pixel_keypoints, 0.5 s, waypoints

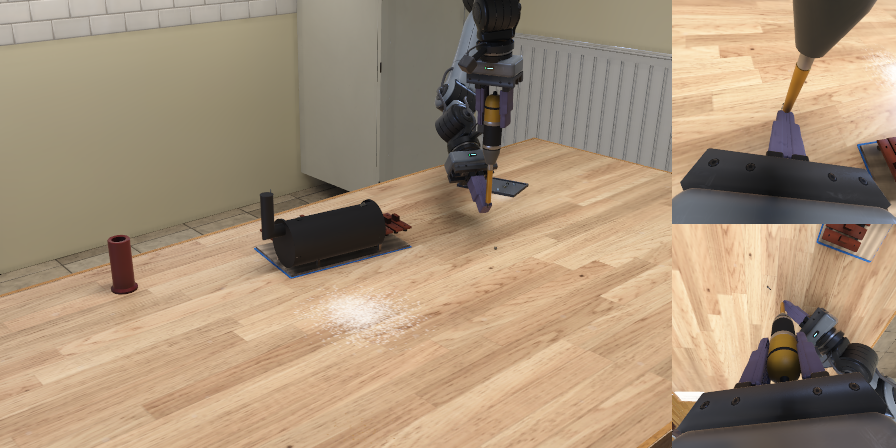R 307 -205 1528, 8 88 46, -83 -20 52, 36. L 304 -39 1610, 21 85 -47, -97 10 -24, 0. Base. Camera 647, -1 -93 -38

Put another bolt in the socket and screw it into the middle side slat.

R659251499661342507652341493 L629399500642471500651469500 B500500500
